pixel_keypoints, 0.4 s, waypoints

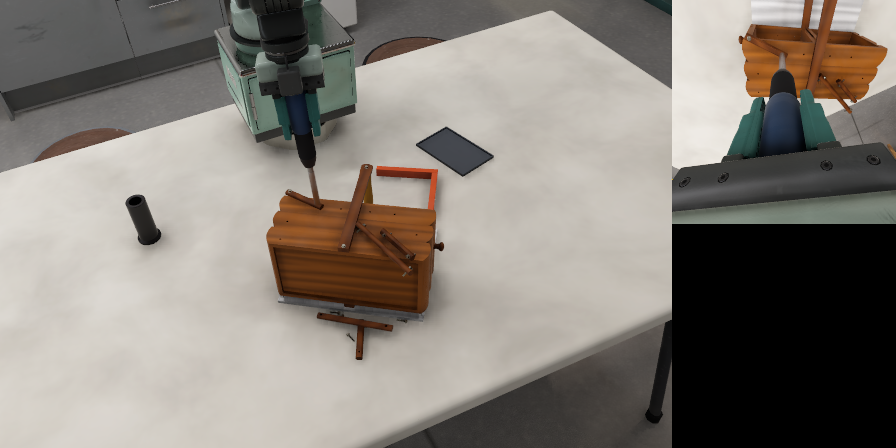R -54 -151 1005, 14 78 61, 99 -13 -6, 35. Camera 920, -8 -71 -70

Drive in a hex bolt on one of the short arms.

R451249499458357499471355501
